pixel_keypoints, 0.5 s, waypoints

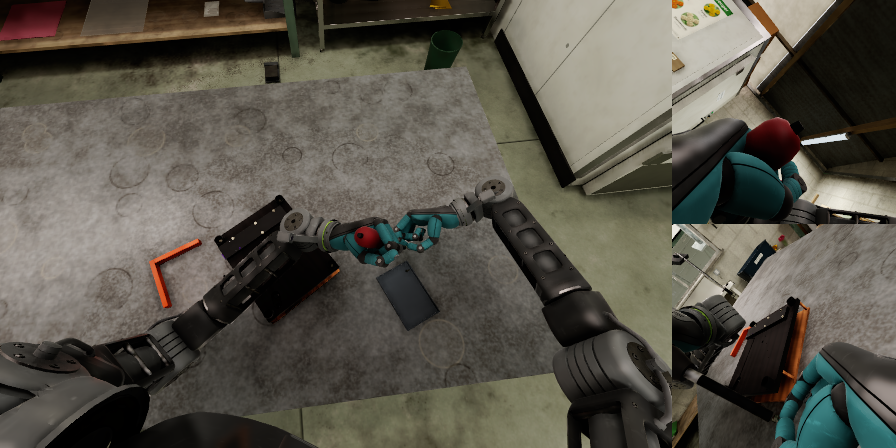R 156 59 637, -53 85 -8, -75 -42 51, 0, tips 18 41 106, 19 53 108, 7 45 63, -10 43 56. L 97 74 451, 54 70 -47, -66 70 27, 0, tips 35 -64 103, 20 -38 68, 5 -37 67, -10 -34 61. Base. Camera 737, 0 -36 -93

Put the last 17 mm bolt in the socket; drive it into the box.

R593470497570541497563534497t501507495i500496499m500500500r500500500 L517489498554573499563561499t499499499i502492489m501493491r499492494 B500500500
